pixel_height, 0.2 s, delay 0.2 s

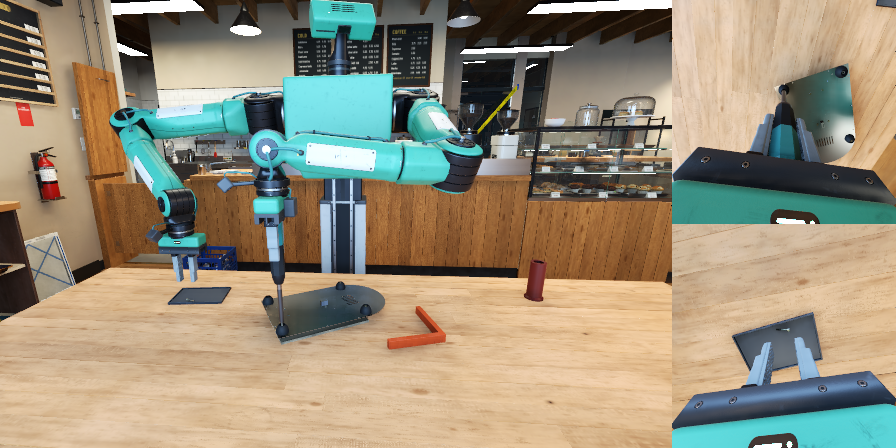R -415 355 831, 0 100 -1, -100 0 8, 29. L -124 218 635, 1 100 1, 7 -1 100, 28. Base. Camera 431, 0 24 97, 100 1 0

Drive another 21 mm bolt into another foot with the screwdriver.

L276252212500500500472 B500500500
